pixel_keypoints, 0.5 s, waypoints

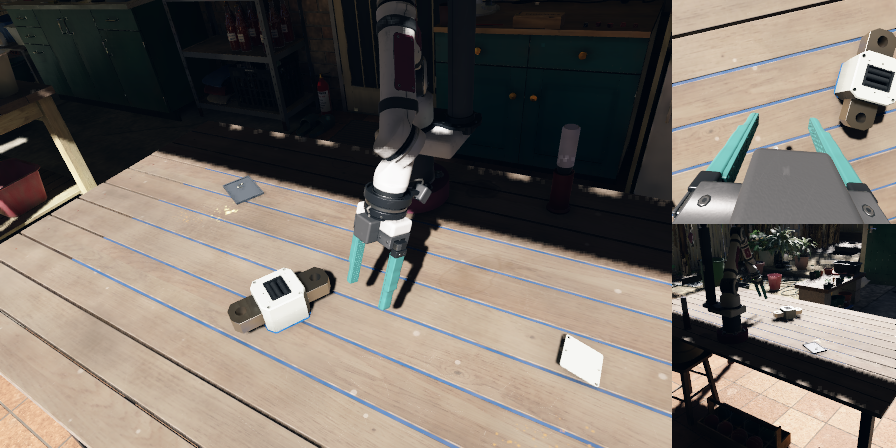R 52 102 760, -14 88 46, -60 -44 67, 67. Camera 650, -14 -80 -59

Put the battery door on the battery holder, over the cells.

R587496495612614488553599454
